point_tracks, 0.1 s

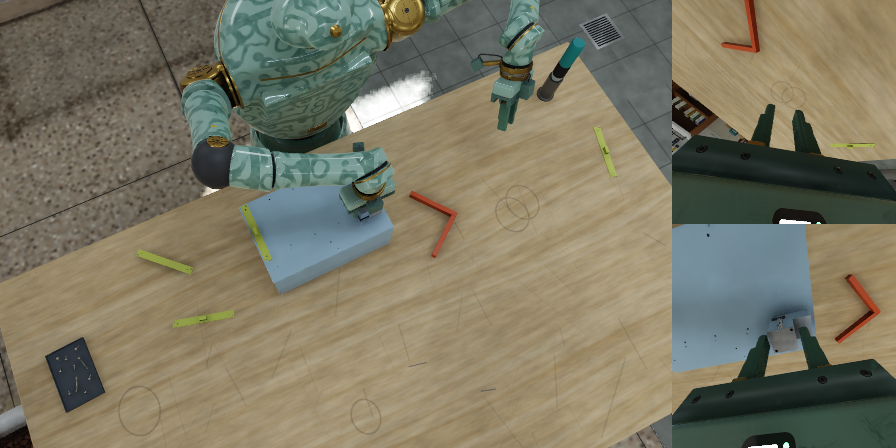R 66 -38 1275, 0 32 95, 90 -42 15, 43. L 399 -240 1311, 5 73 68, 62 -56 56, 26. Base. Camera 1384, 0 -32 -95
0: (367.0, 186.0, 1.161)
1: (351.5, 212.0, 1.270)
2: (376.2, 200.6, 1.280)
10: (513.3, 73.9, 1.230)
11: (509.4, 116.2, 1.324)
12: (500.6, 125.2, 1.299)
base: (0.000, 0.000, 0.000)

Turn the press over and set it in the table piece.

0: (367.1, 185.8, 1.162)
1: (349.9, 212.7, 1.270)
2: (378.0, 199.7, 1.281)
10: (516.8, 76.0, 1.235)
11: (513.5, 117.1, 1.330)
12: (505.2, 126.8, 1.305)
